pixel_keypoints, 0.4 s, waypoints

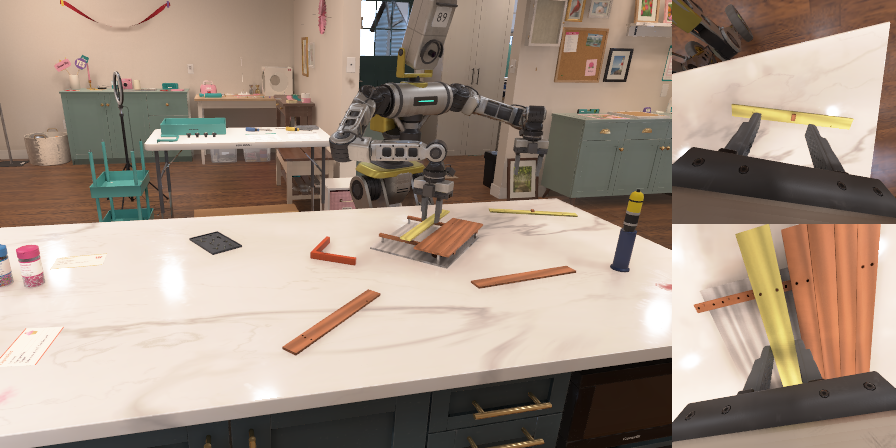R 294 -20 1508, -2 94 34, 84 20 -50, 31. L 703 -191 1791, -2 94 33, 98 9 -19, 62. Base. Camera 559, 2 -94 -34

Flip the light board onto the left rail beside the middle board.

R598442502588496501602499504 L693373500 B500500500
